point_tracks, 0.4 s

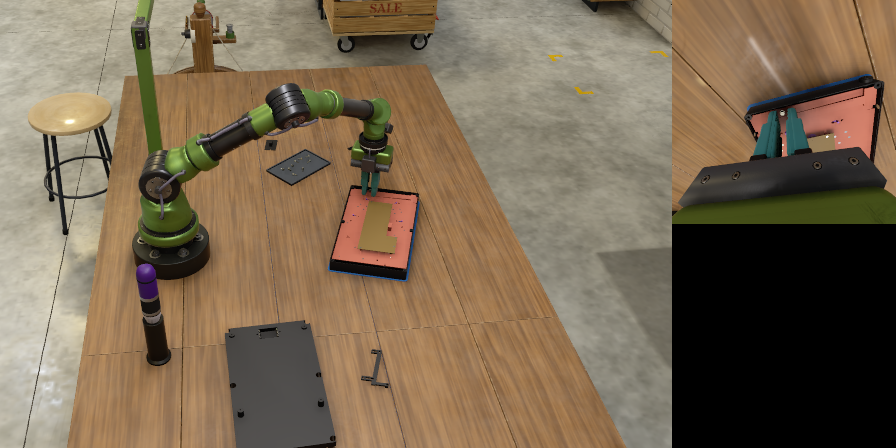R 84 -87 1934, -3 80 61, 97 18 -18, 13. Camera 1902, 3 -79 -61
0: (371.7, 147.1, 1.861)
1: (362.3, 187.0, 1.937)
2: (375.2, 189.3, 1.931)

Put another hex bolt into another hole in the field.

0: (371.5, 143.8, 1.856)
1: (361.1, 183.9, 1.932)
2: (376.0, 186.5, 1.925)
